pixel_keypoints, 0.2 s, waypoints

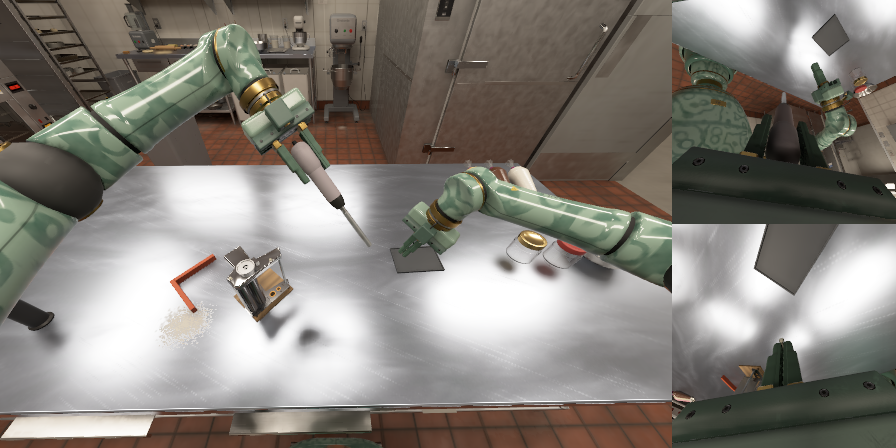R 176 67 567, -37 62 69, 68 69 -25, 2. L -40 -97 400, 59 77 23, 76 -63 17, 35. Base. Head 0 44. Camera 587, 0 -72 -70

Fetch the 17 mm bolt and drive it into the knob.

R601495463563537461568542471 L433328498486407496467429500 B500500500 E502499
